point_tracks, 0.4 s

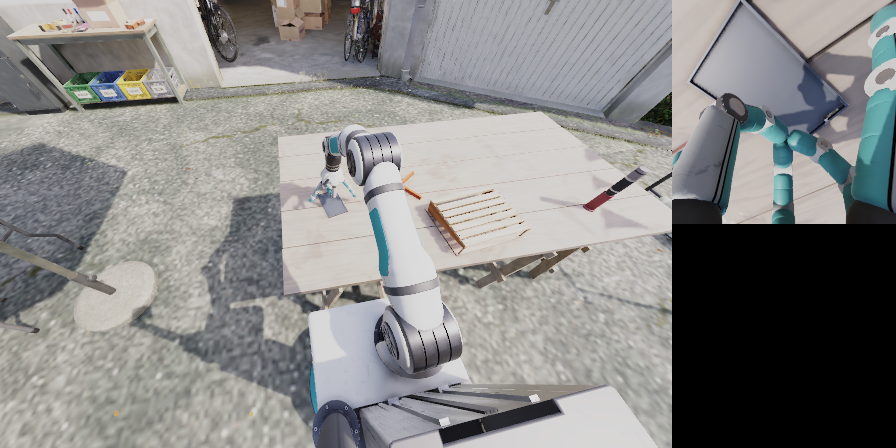R -20 -142 1040, -4 60 80, -20 -79 58, 4, tips 0 -8 130, 100 -32 140, 7 8 132, -7 7 132, -101 -33 139. Base. Head -11 55. Camera 1573, 0 -58 -82
0: (331.5, 172.2, 0.944)
1: (331.2, 194.3, 1.033)
2: (330.2, 190.7, 1.046)
3: (0.000, -0.008, 0.130)
4: (0.100, -0.032, 0.140)
5: (0.007, 0.008, 0.132)
6: (-0.007, 0.007, 0.132)
7: (-0.101, -0.033, 0.139)
base: (0.000, 0.000, 0.000)
head: (-0.185, 0.954)

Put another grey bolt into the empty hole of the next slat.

0: (338.3, 172.0, 0.949)
1: (332.0, 194.2, 1.031)
2: (334.0, 191.8, 1.045)
4: (0.099, -0.032, 0.140)
5: (0.004, 0.007, 0.131)
6: (-0.005, 0.007, 0.130)
